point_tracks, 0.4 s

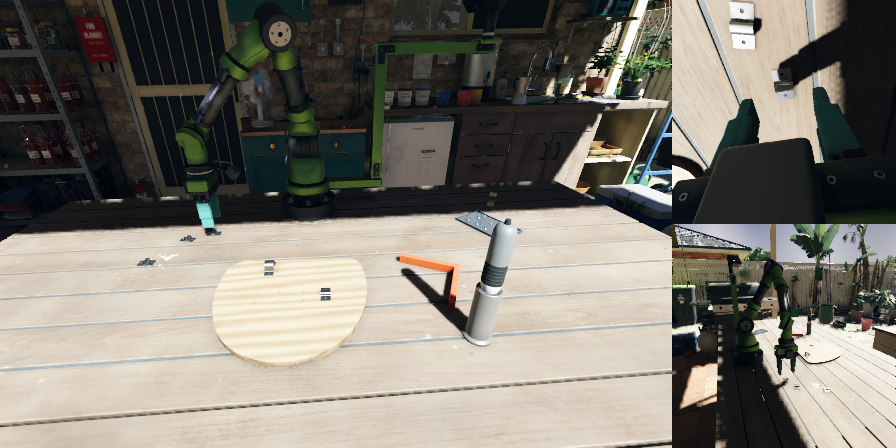R -339 -16 841, 2 89 46, -7 -46 88, 52. Camera 422, -2 -88 -47
0: (200.7, 174.8, 0.785)
1: (206.6, 223.1, 0.809)
2: (214.3, 211.3, 0.873)

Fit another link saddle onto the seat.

0: (200.6, 176.2, 0.788)
1: (206.1, 224.3, 0.812)
2: (214.1, 212.3, 0.876)
